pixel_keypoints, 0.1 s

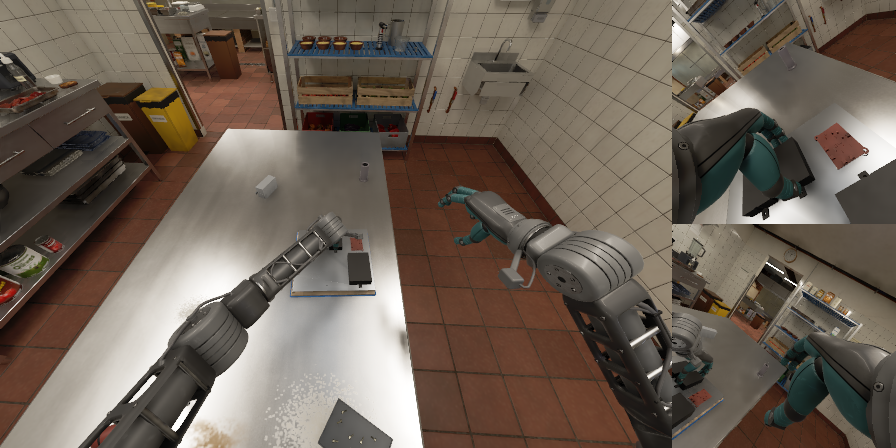R 259 -6 497, -15 18 97, -26 -96 14, 72, tips 15 3 124, 24 90 125, 6 90 125, -10 40 66. L -1 54 829, 0 63 78, 1 78 -63, 61, tips 15 -9 124, 24 -85 126, 6 -85 125, -10 -43 55. Base. Head 3 50. Camera 1484, 0 -64 -77

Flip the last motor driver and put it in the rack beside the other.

R661474500622526499607463501t500500500i500500500m500500500r500500499 L499490504499532509499510498t502475497i499512499m499512498r500500500 B500500500 E499500
